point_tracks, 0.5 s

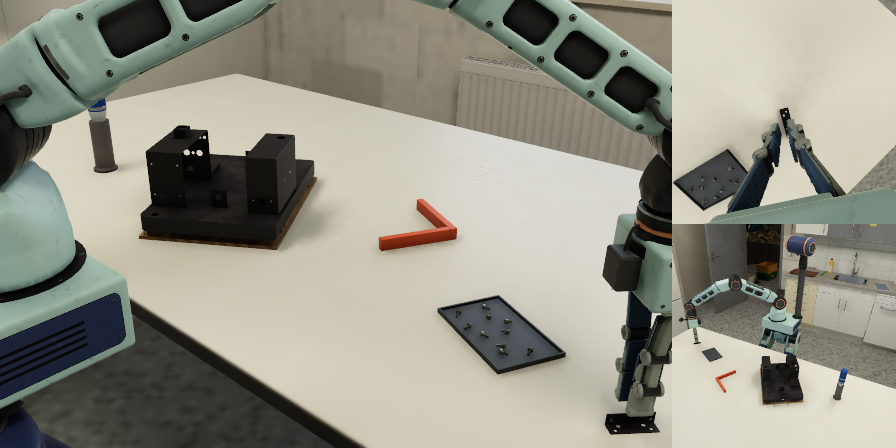R 311 172 742, 0 91 42, 7 42 -90, 14. Base. Camera 514, 0 -91 -42
0: (656.7, 288.8, 0.691)
1: (628.0, 379.4, 0.757)
2: (642.7, 399.8, 0.727)
base: (0.000, 0.000, 0.000)

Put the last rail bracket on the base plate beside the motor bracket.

0: (654.6, 295.4, 0.695)
1: (626.4, 385.1, 0.760)
2: (640.9, 405.7, 0.730)
